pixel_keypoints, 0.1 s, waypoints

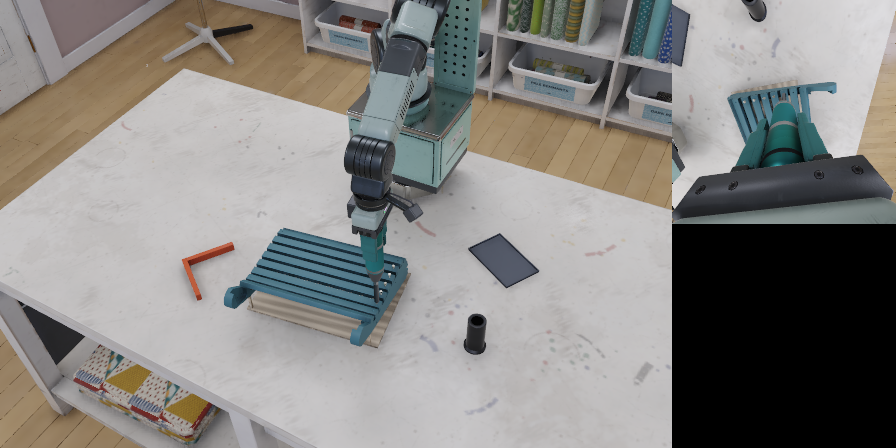R 76 45 1397, 7 72 69, -39 66 -64, 38. Camera 1272, -7 -72 -69

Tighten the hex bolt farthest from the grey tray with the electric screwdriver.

R535467501541522499533547503
